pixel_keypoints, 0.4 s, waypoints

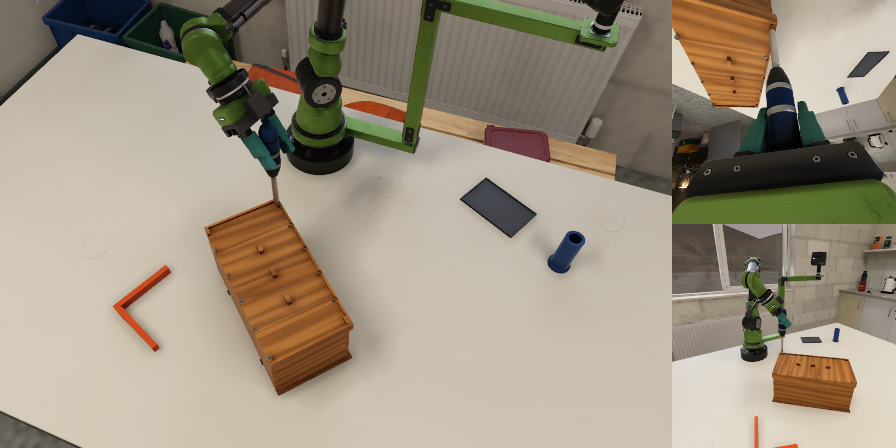R -102 -121 953, 50 75 44, 59 -66 46, 38. Camera 1014, 1 -58 -82

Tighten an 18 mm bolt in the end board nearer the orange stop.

R402310503433410505450385500
